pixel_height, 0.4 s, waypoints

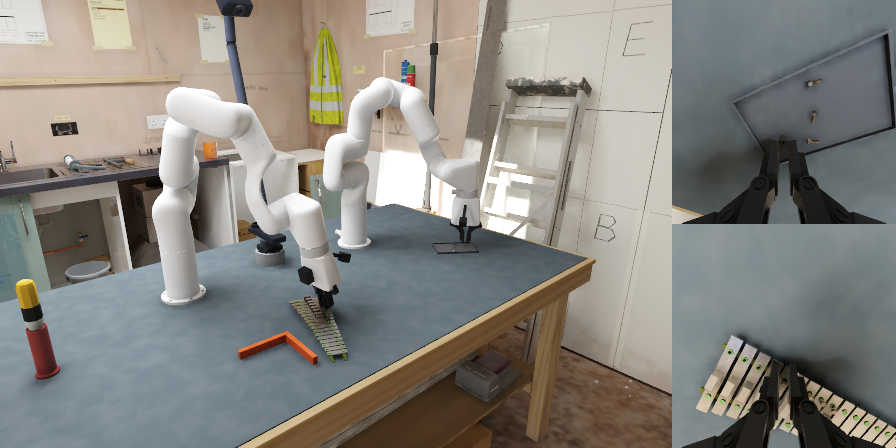R -41 573 1101, 14 98 14, 69 0 -73, 10. L 462 573 1570, 3 100 -1, -93 3 37, 10. Camera 613, -1 31 95, 100 2 0

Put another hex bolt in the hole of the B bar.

R325298041500500500501 L465238031500502500501
